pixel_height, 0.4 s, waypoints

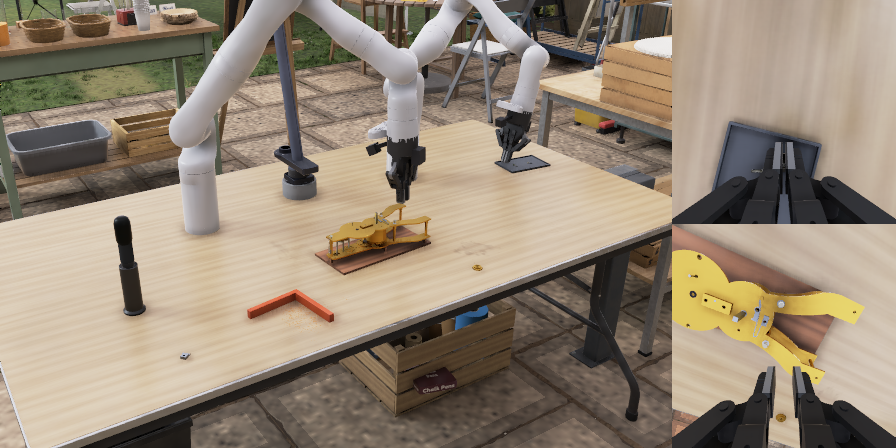R 158 727 1675, 3 100 -3, 54 0 84, 16. L 536 838 2219, -24 95 -19, -62 0 78, 2. Camera 876, 0 44 90, 100 1 0

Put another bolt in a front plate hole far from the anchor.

R422170174493446479497 L502151065511459491499
